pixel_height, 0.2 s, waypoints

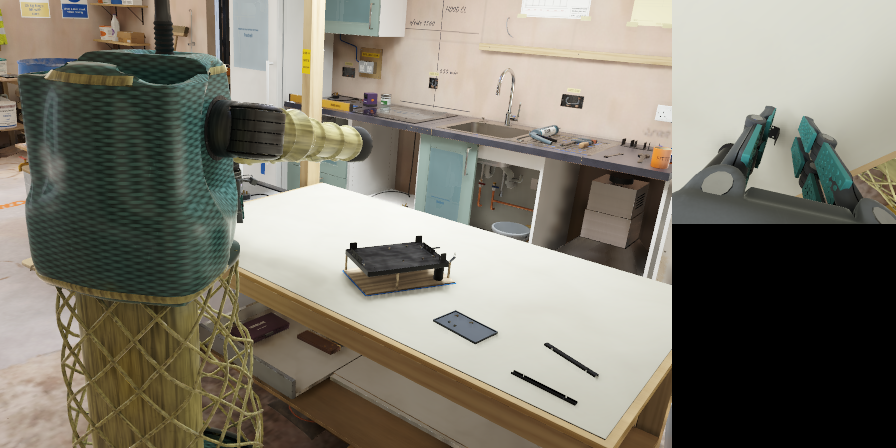R -333 721 2049, 7 100 2, 3 2 -100, 33. Base. Camera 800, 1 34 94, 100 -4 0

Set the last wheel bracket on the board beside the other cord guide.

R236218069499510506496 B500500500
